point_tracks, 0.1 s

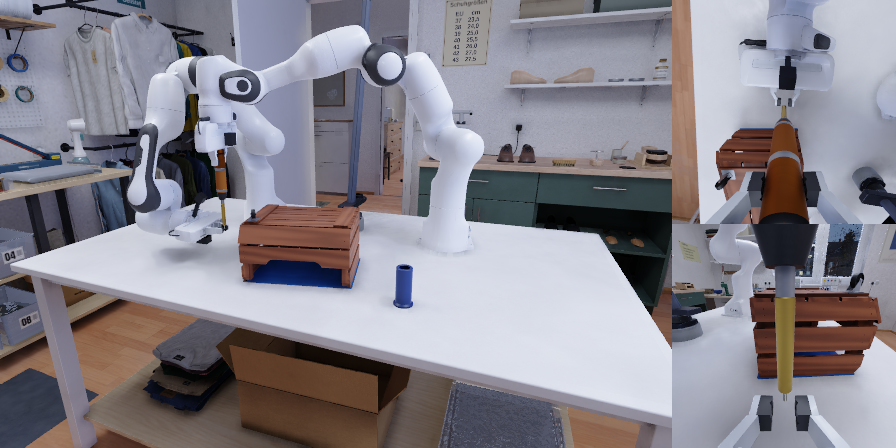R -355 15 1244, 97 11 -20, -23 29 -93, 18. L -346 -187 1179, -1 96 29, 17 -29 94, 31. Camera 468, -1 -96 -29
0: (186.0, 223.7, 1.268)
1: (223.6, 226.2, 1.262)
2: (217.6, 229.8, 1.226)
10: (214.5, 117.3, 1.144)
11: (221.4, 158.3, 1.203)
12: (213.7, 160.6, 1.155)

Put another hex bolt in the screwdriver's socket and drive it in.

0: (183.8, 223.3, 1.270)
1: (221.3, 225.7, 1.264)
2: (215.2, 229.3, 1.228)
10: (216.9, 110.4, 1.143)
11: (221.4, 152.3, 1.187)
12: (218.4, 153.1, 1.169)
